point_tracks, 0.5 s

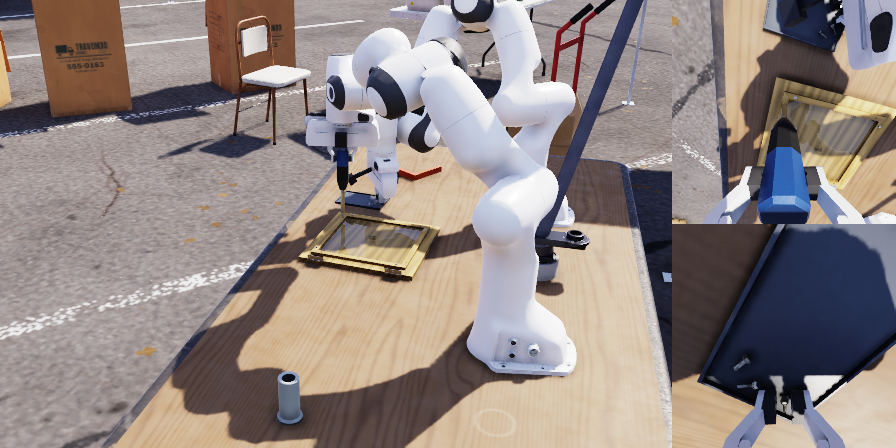R 136 -84 2258, 0 91 42, -23 -41 88, 12. L 19 -186 2029, 1 90 43, 99 4 -10, 32. Camera 901, 0 -90 -43
0: (380.2, 159.1, 2.207)
1: (380.5, 197.8, 2.244)
2: (377.6, 193.8, 2.272)
10: (341.6, 113.9, 1.977)
11: (351.1, 156.0, 2.026)
12: (332.3, 155.4, 2.031)

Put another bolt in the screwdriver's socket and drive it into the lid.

0: (380.3, 158.4, 2.207)
1: (380.4, 196.8, 2.246)
2: (378.0, 193.5, 2.270)
10: (341.7, 113.3, 1.976)
11: (345.4, 155.3, 2.027)
12: (338.2, 155.0, 2.029)
